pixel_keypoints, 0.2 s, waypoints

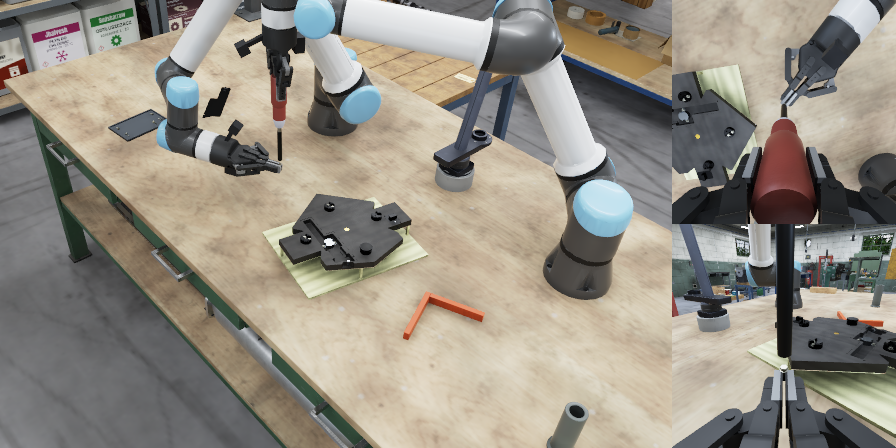R -158 -143 1660, 94 29 -15, -31 60 -74, 2. L -129 -308 1511, -7 77 64, -34 -62 71, 36. Camera 1063, 4 -77 -64

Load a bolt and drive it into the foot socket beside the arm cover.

R391392500436409498435415502 L443219500440287498444302503
